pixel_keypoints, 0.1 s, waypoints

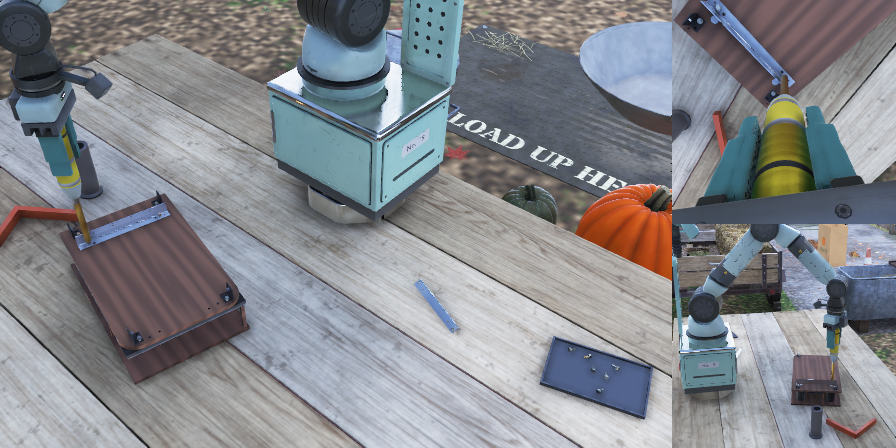R -407 -98 1068, 2 76 65, 2 65 -76, 35. Camera 871, -1 -75 -66

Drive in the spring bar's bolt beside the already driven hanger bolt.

R207296498231395486228407512
